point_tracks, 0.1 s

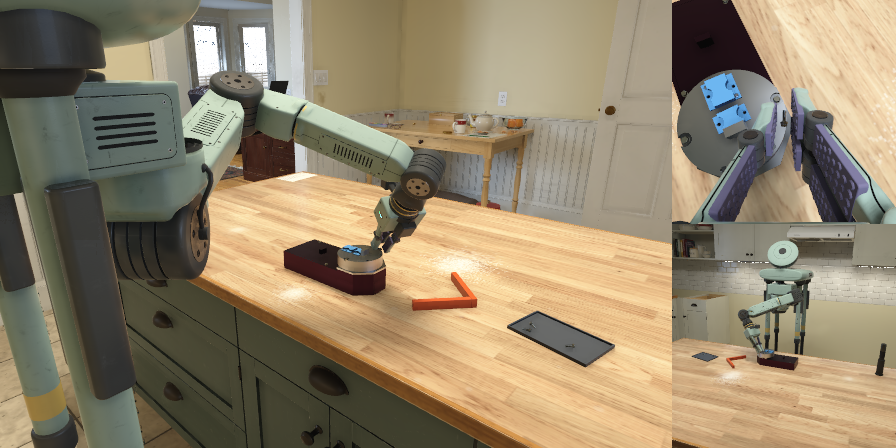R 100 40 1020, -23 52 82, 93 -13 34, 12. Base. Camera 1222, -1 -95 -32
0: (398.4, 211.5, 0.922)
1: (373.4, 241.9, 1.015)
2: (386.3, 239.8, 1.026)
base: (0.000, 0.000, 0.000)

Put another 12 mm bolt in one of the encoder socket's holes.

0: (402.6, 221.3, 0.911)
1: (374.0, 242.9, 1.012)
2: (387.0, 240.9, 1.023)
